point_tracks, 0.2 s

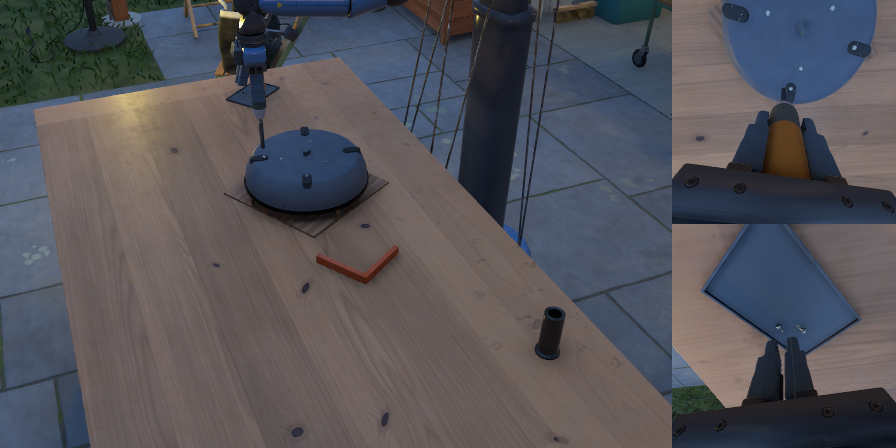R -285 -433 2379, -23 84 48, 42 53 -74, 9. L -181 -303 1824, 2 81 59, 12 58 -81, 34. Base. Camera 1855, -1 -81 -59
0: (247.5, 41.5, 2.321)
1: (238.8, 77.5, 2.390)
2: (242.0, 81.4, 2.368)
10: (252.6, 43.1, 1.754)
11: (257.5, 97.2, 1.802)
12: (256.5, 86.9, 1.846)
base: (0.000, 0.000, 0.000)

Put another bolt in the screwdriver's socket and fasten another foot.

0: (247.7, 42.2, 2.325)
1: (238.4, 78.6, 2.390)
2: (242.4, 82.4, 2.369)
10: (252.6, 42.5, 1.753)
11: (257.4, 95.6, 1.806)
12: (256.7, 87.5, 1.840)
